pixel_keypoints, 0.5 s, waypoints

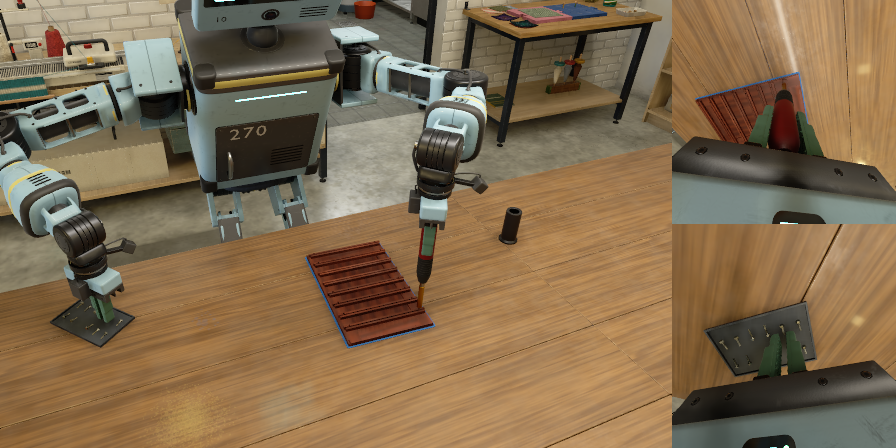R -487 189 1152, -1 82 57, 87 29 -41, 9. L 182 39 1090, -1 82 57, -15 56 -81, 30. Base. Camera 1604, 1 -82 -57

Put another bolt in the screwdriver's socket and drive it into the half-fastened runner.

R256566500264627501276637499 L596455504589536515589526492 B500500500
